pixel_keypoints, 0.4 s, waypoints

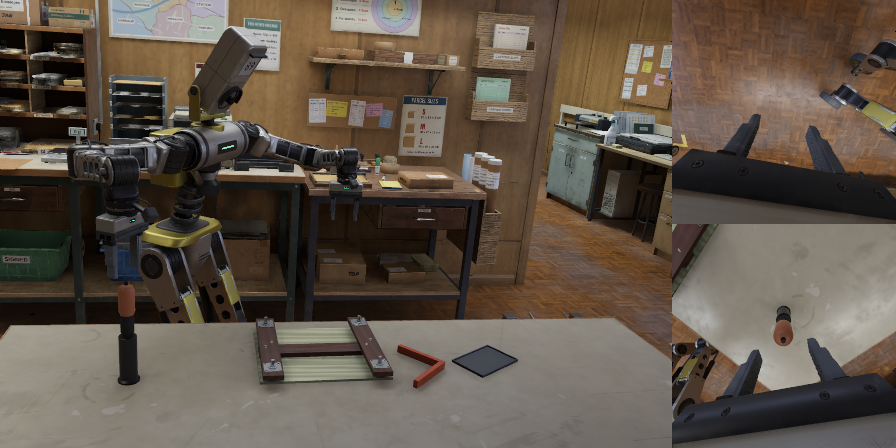R -449 91 1340, -7 96 28, -34 24 -91, 64. L 27 -25 2170, -6 96 27, -100 -5 -6, 64. Base. Camera 1515, 6 -96 -28

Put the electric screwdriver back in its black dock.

done
